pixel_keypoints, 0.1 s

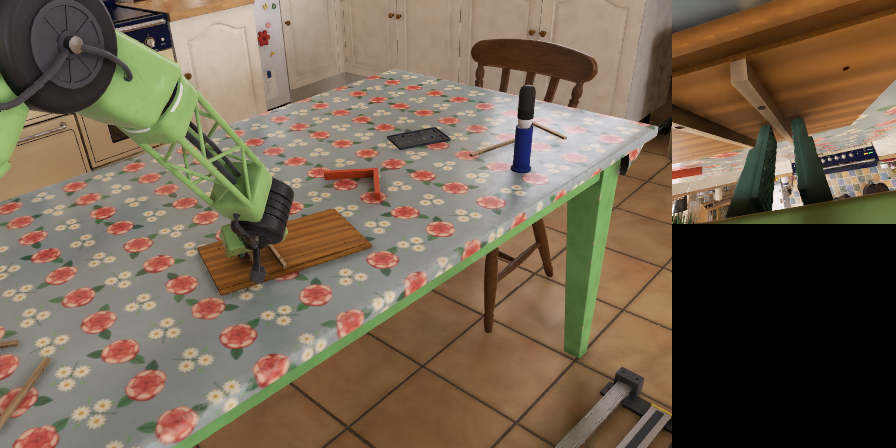R -176 52 1178, -24 31 92, -90 27 -33, 18. Base. Camera 633, -7 -86 -50

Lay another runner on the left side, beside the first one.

R418510499420532500399541498 B500500500
